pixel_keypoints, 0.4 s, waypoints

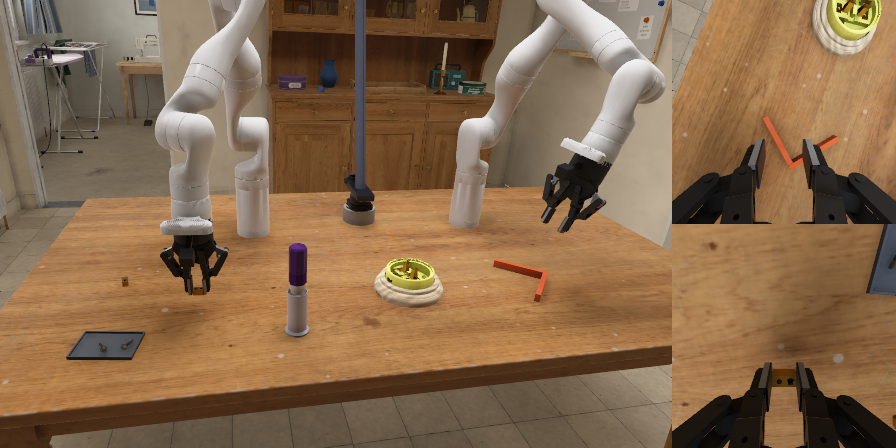R -284 120 983, -4 92 39, -99 1 -12, 22. L 486 -13 1053, -38 87 33, -53 -49 70, 36. Camera 578, 4 -92 -39

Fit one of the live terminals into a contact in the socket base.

R414429493421512492411513494 L749416500709481500730499500
